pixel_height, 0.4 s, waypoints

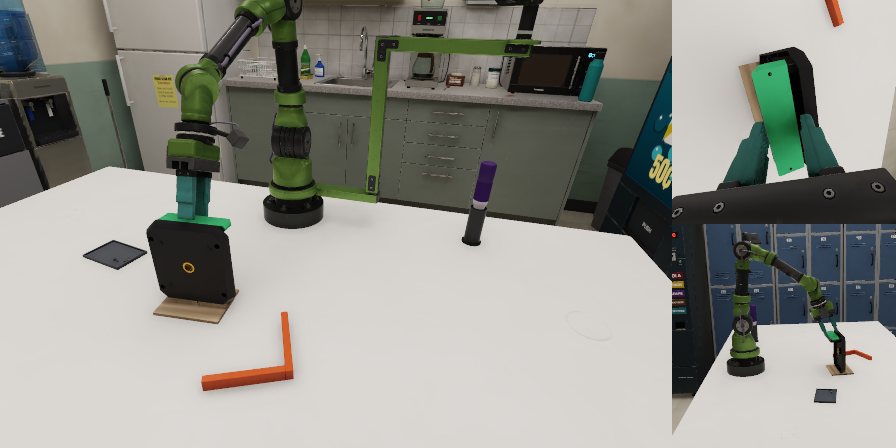R -248 292 590, -5 93 -37, -15 -37 -92, 36. Camera 468, 1 47 89, 100 -3 0

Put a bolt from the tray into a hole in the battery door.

R193210177500500500499
